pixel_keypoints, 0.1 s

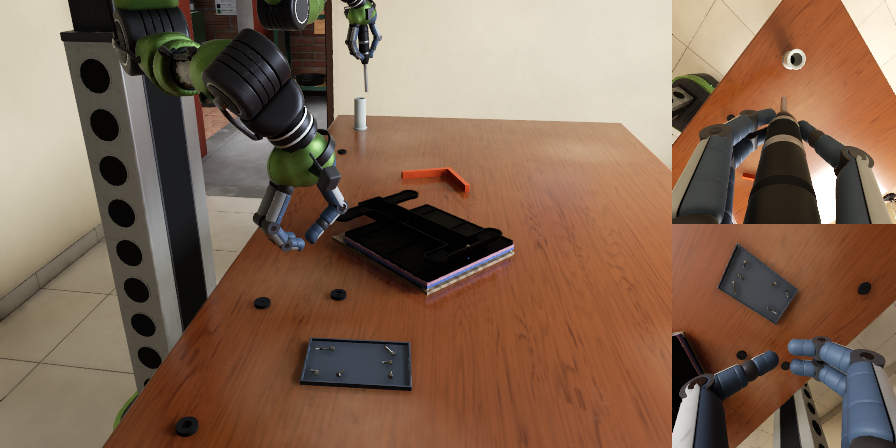R -44 27 740, -2 92 39, -83 20 -52, 9, tips 0 -14 130, 12 13 131, -12 13 131. L 87 -519 1705, 8 89 45, 87 -28 40, 21, tips 0 21 145, 12 -17 146, -12 -17 146. Base. Camera 511, -2 -91 -42

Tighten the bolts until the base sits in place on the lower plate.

R466398500476525502454534498t500501500i500499500m500499500 L529183463535246462528248466t500468483i500524490m500525488 B500500500
